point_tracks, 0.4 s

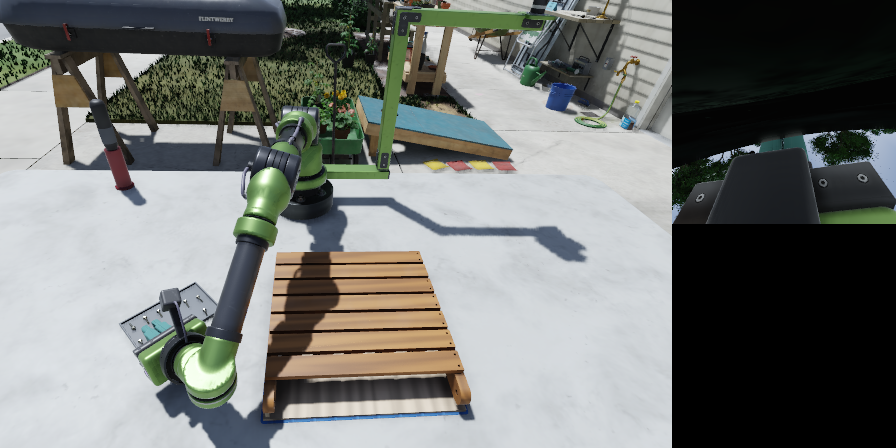R -307 182 620, -69 -5 72, -67 42 -61, 6. Camera 551, 5 -80 -60
0: (180.6, 352.0, 0.533)
1: (160.9, 326.0, 0.628)
2: (145.7, 335.3, 0.612)

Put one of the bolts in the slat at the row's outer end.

0: (181.1, 350.6, 0.530)
1: (159.5, 325.7, 0.623)
2: (147.7, 333.0, 0.610)
